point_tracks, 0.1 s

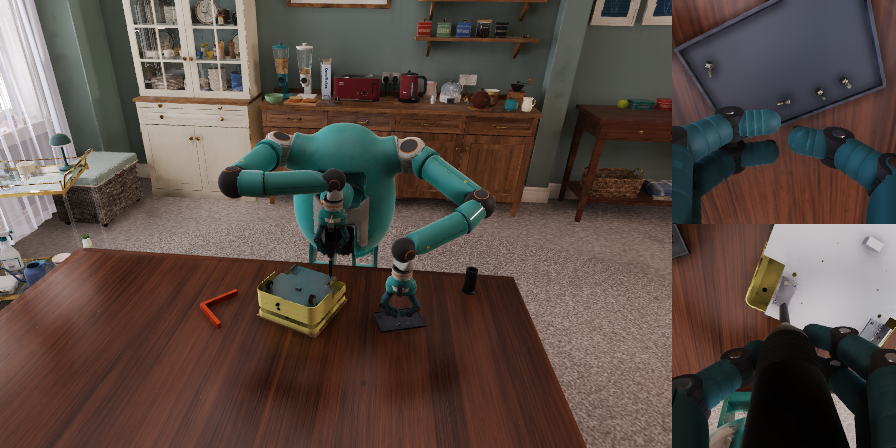R -15 79 1420, -3 88 47, -100 -3 -1, 21, tips 0 -20 146, 12 21 146, -12 17 147. L 194 282 1369, 0 89 46, 97 11 -22, 5, tips 0 12 129, 12 -10 131, -12 -10 131. Base. Camera 922, 1 -89 -46
0: (331.6, 214.2, 1.363)
1: (336.9, 247.8, 1.420)
2: (323.9, 247.4, 1.419)
3: (0.000, -0.020, 0.146)
4: (0.012, 0.021, 0.146)
5: (-0.012, 0.017, 0.147)
10: (400.3, 282.2, 1.314)
11: (401.8, 315.0, 1.366)
12: (393.7, 313.7, 1.372)
13: (0.000, 0.012, 0.129)
14: (0.012, -0.010, 0.131)
15: (-0.012, -0.010, 0.131)
base: (0.000, 0.000, 0.000)

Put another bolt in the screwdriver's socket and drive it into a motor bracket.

0: (331.4, 214.4, 1.363)
1: (334.4, 248.0, 1.420)
2: (326.1, 247.7, 1.420)
3: (0.000, 0.011, 0.130)
4: (0.012, -0.008, 0.131)
5: (-0.012, -0.004, 0.138)
10: (400.4, 282.2, 1.314)
11: (401.8, 315.0, 1.366)
12: (393.8, 313.7, 1.372)
13: (0.000, 0.012, 0.130)
